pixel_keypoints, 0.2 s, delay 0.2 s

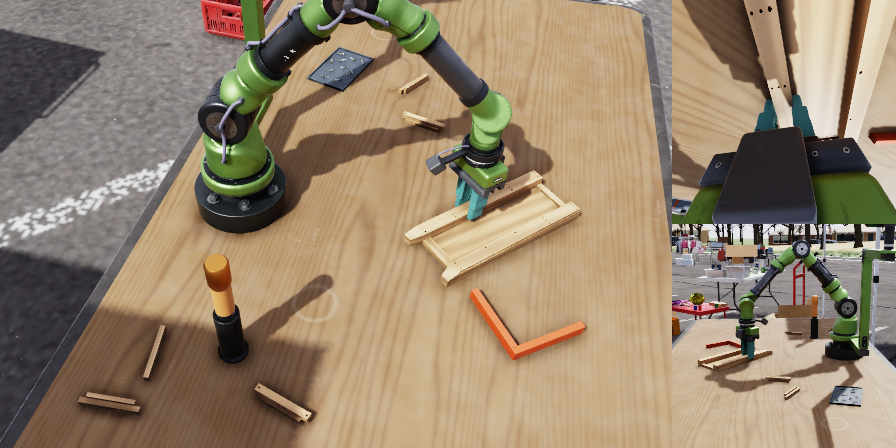R 246 -33 1193, -1 67 74, 52 64 -57, 25. Camera 888, 1 -67 -74

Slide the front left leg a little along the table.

R628405494613469492625485498
